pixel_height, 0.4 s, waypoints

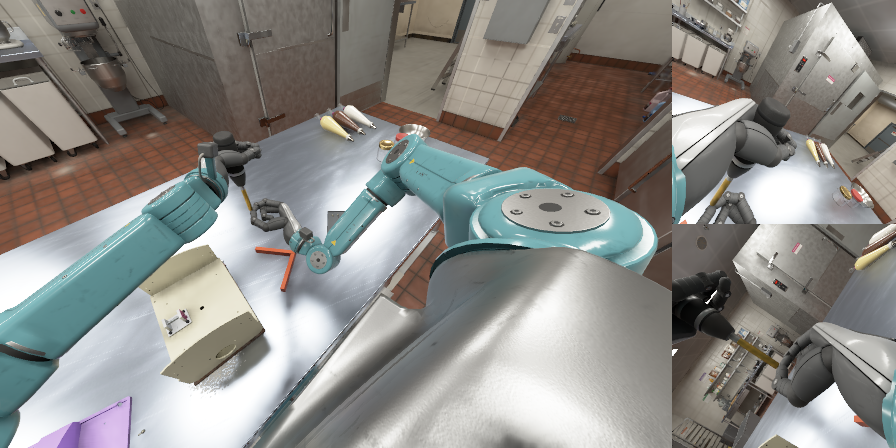R -218 401 395, -98 -20 -1, -2 1 100, 0, tips 19 41 106, 19 53 107, 7 45 64. L -176 255 439, 62 24 75, 77 4 -64, 0, tips 15 -43 123, 21 -48 125, 5 -40 122. Base. Head -48 48. Camera 613, 0 75 66, 100 0 0

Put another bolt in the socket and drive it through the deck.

R248211212t500504498i500498499m500500501 L252146365500500500500t512468482i496534476m501507494 B500500500
